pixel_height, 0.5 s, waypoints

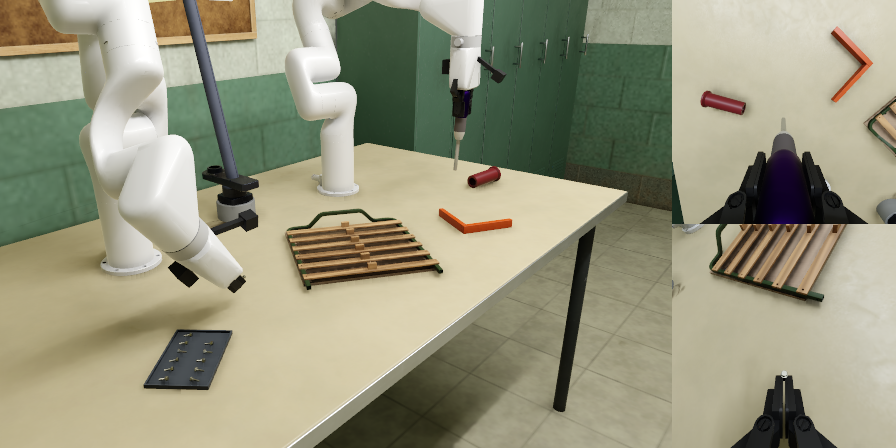R -195 450 877, 30 77 57, 65 28 -71, 2. L 329 252 1467, 1 100 0, -58 0 -82, 36. Camera 512, -1 37 93, 100 2 0

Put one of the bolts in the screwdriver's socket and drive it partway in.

R241266063520480443498 L435110265500502500464
